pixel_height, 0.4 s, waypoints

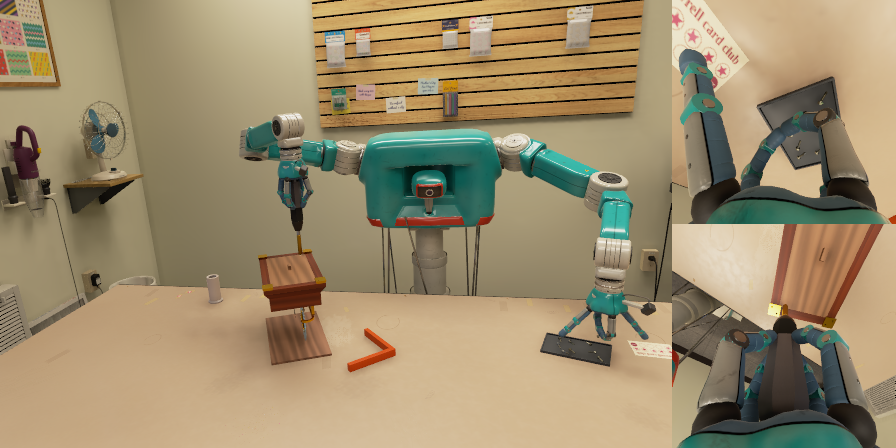R -132 293 1295, 1 100 3, -94 0 35, 25, tips 0 -20 122, 20 0 122, 0 19 123, -18 0 123. L 599 608 1022, -2 100 0, -15 0 -99, 0, tips 0 5 110, 91 0 113, 0 -6 111, -91 0 113. Base. Camera 643, -2 27 96, 100 7 0

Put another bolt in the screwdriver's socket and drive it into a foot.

R298190386500503498485t501525485i465497476m505466475r530497480 L575316078505501527500t500499499i500500500m500502498r500500500 B500500500
